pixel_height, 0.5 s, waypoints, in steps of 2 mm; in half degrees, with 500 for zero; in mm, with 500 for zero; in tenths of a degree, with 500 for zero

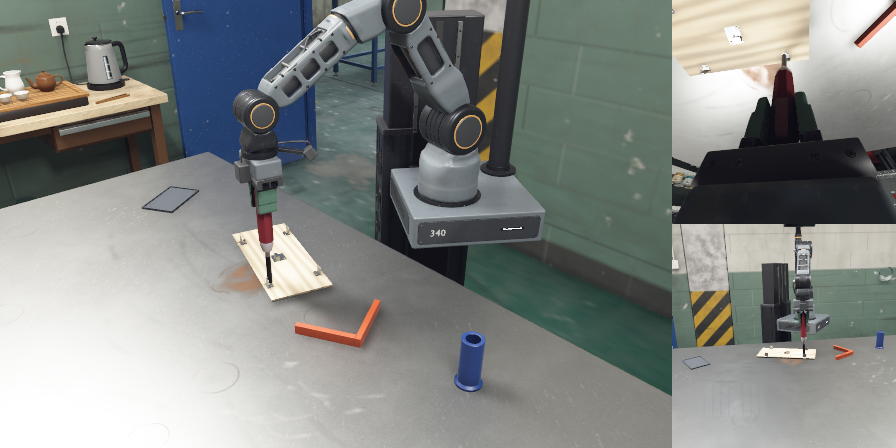R -152 513 1065, 1 100 -1, 45 -1 -89, 28. Base. Camera 1477, -1 47 88, 100 2 0

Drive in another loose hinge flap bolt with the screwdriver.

R263203481501501500472 B501500500
